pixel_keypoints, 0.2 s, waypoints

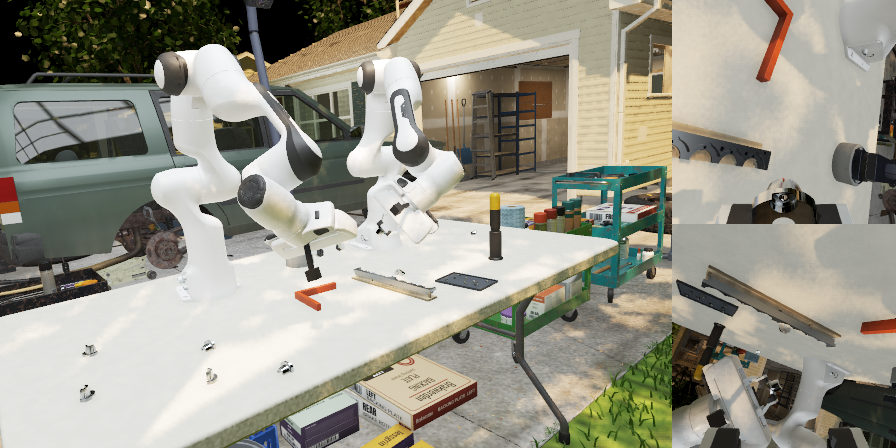R -17 59 1110, 52 44 74, -85 29 43, 44. L 144 10 1378, -73 66 17, -62 -74 25, 30. Camera 447, -8 -98 -19

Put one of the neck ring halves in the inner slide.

R459500461497545456473551456 L569463494539503507550516507
